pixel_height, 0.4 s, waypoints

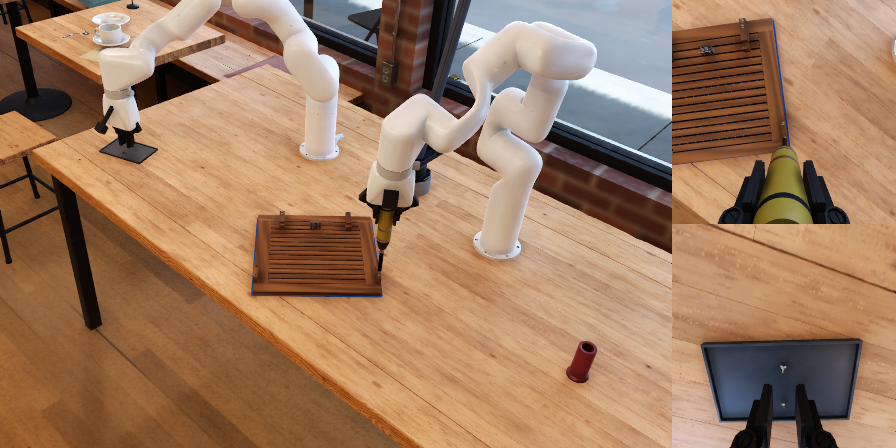R -578 1089 1834, 1 100 3, -91 0 42, 20. L 167 915 1263, 1 97 25, 100 1 -8, 33. Camera 1137, 3 60 80, 100 -6 0

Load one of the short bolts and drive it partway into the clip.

L386211226500500500467
